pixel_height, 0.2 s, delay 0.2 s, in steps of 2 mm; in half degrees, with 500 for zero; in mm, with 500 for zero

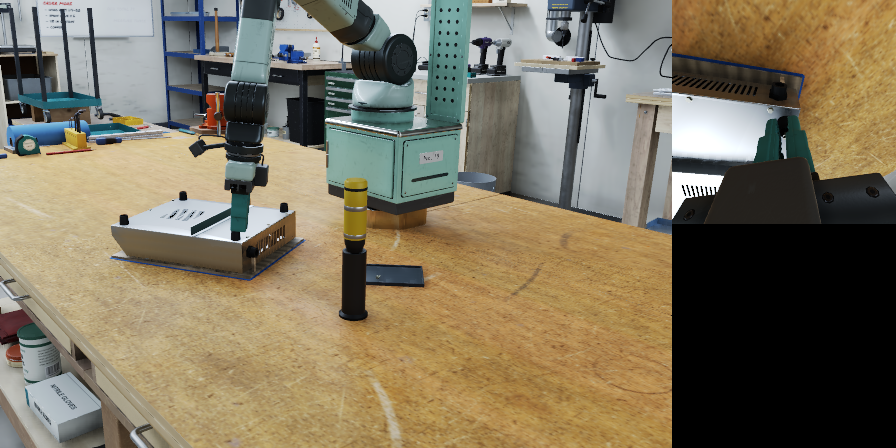R -176 357 1183, -9 100 0, -1 0 -100, 10. Camera 1217, 0 29 96, 100 -1 0

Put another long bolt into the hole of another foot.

R238217435500500500510
